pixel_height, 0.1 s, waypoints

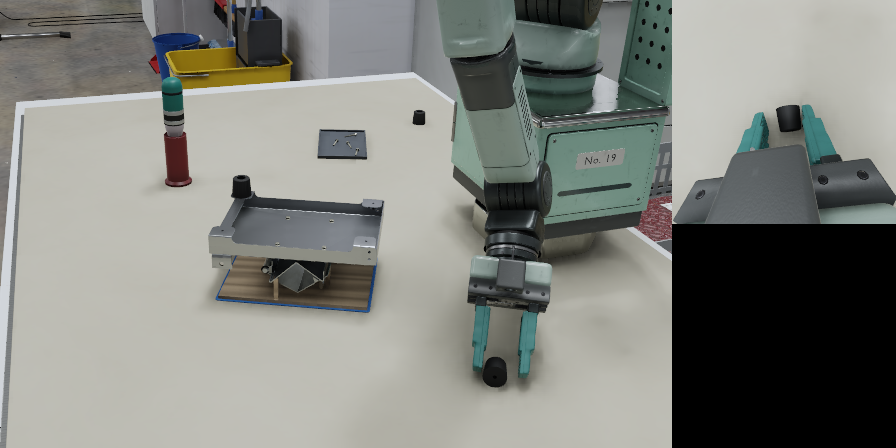R 205 570 779, -15 68 -72, -98 0 21, 42. Camera 591, 1 45 89, 100 -2 0

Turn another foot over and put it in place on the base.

R500362021500500500460
